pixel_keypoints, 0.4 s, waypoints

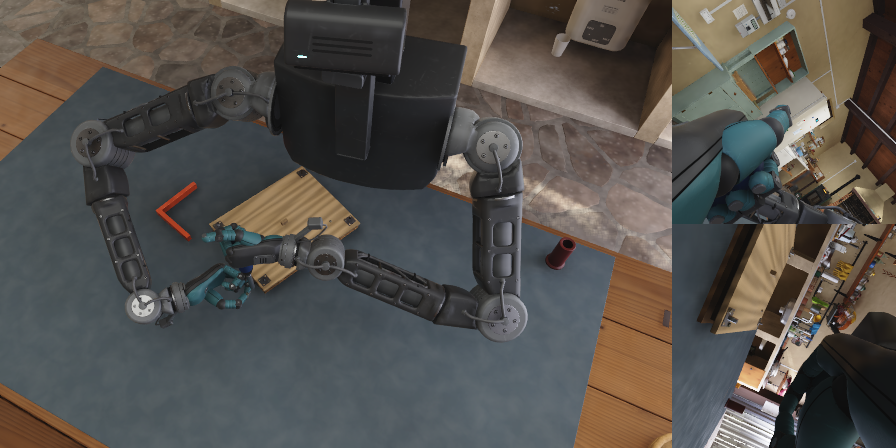R -188 156 1141, 94 33 3, 27 -83 48, 0, tips 18 38 106, 19 51 108, 6 44 67, -10 41 60. L -228 -9 987, -72 -63 30, 69 -56 46, 0, tips 55 -100 78, 22 -33 64, 5 -30 62, -11 -29 61. Base. Camera 1172, 0 -54 -84

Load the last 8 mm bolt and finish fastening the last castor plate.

R363577500t500503498i500498499m500500500r500500500 L420554497386487500377494501t500500500i500498499m500495496r500498497
